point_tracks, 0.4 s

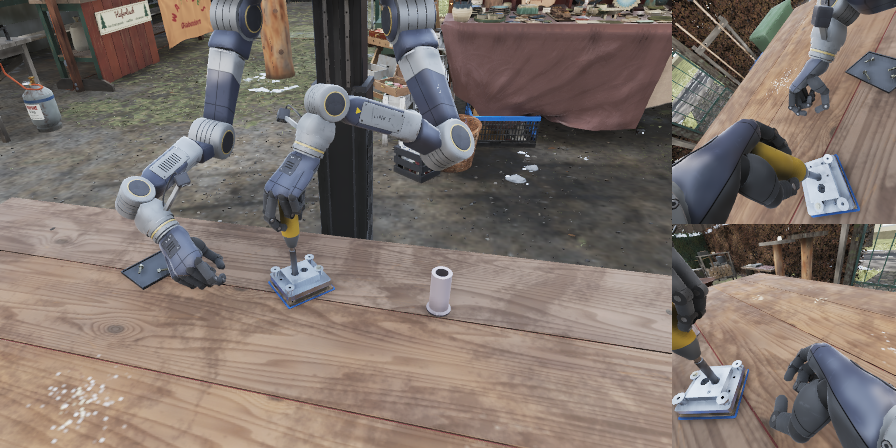R -225 103 959, 67 52 53, 25 51 -82, 11, tips 17 29 106, 17 66 108, 6 44 74, -10 40 66, -21 39 60. L -93 -9 930, 7 82 56, 71 -44 55, 28, tips 16 -24 124, 23 -67 124, 6 -68 123, -10 -43 56, -21 -42 51. Base. Camera 662, -4 -84 -54
0: (174.1, 244.3, 0.896)
1: (223.9, 269.0, 0.972)
2: (224.8, 278.1, 0.946)
3: (0.017, 0.029, 0.106)
4: (0.017, 0.066, 0.108)
5: (0.006, 0.044, 0.074)
6: (-0.010, 0.040, 0.066)
7: (-0.021, 0.039, 0.060)
10: (279.4, 164.3, 0.862)
11: (297.0, 213.3, 0.943)
12: (278.4, 223.9, 0.917)
13: (0.016, -0.024, 0.124)
14: (0.023, -0.067, 0.124)
15: (0.006, -0.068, 0.123)
16: (-0.010, -0.043, 0.056)
17: (-0.021, -0.042, 0.051)
base: (0.000, 0.000, 0.000)

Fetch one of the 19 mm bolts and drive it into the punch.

0: (174.0, 244.4, 0.896)
1: (223.8, 269.1, 0.972)
2: (224.7, 278.1, 0.946)
7: (-0.021, 0.039, 0.059)
10: (279.4, 165.7, 0.865)
11: (294.2, 216.0, 0.942)
12: (281.3, 223.5, 0.923)
13: (0.018, -0.050, 0.116)
14: (0.021, -0.056, 0.121)
15: (0.006, -0.057, 0.118)
16: (-0.010, -0.042, 0.056)
17: (-0.021, -0.041, 0.052)
